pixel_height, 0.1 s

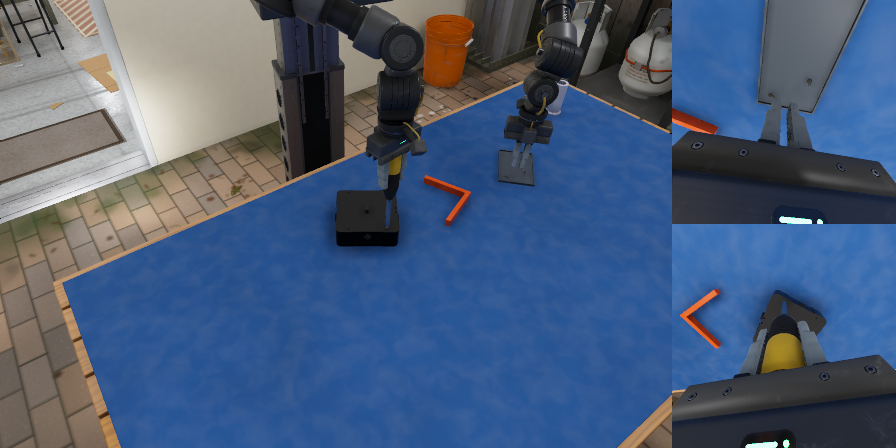R 105 666 821, 0 100 1, -78 0 -63, 36. L 479 820 1071, -6 99 -13, 97 2 -25, 10. Base. Camera 873, -1 70 72, 100 2 0

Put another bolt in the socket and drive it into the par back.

R390177208500500500464 L524163043510472498501 B500500500
